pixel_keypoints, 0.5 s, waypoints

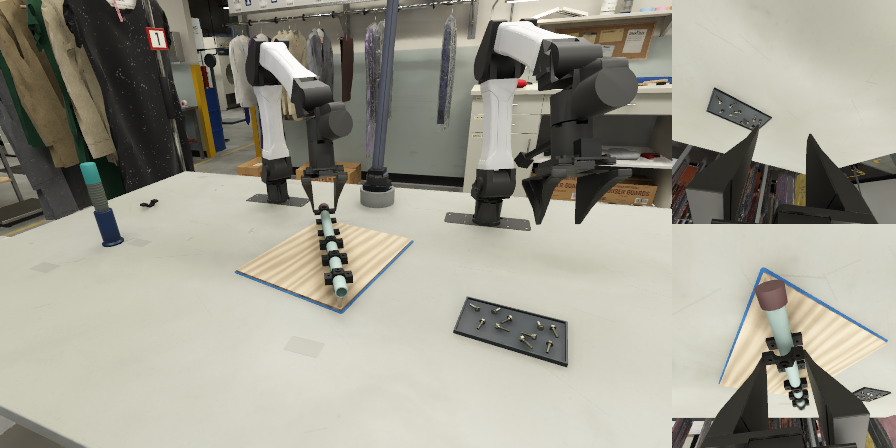R -28 -40 861, 7 99 8, 99 -8 9, 48. L 376 -11 612, 1 100 -1, 100 -1 -7, 61. Camera 381, -4 -91 -41

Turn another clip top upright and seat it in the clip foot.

R484403504476479504501477503 L718384499744489500695489500
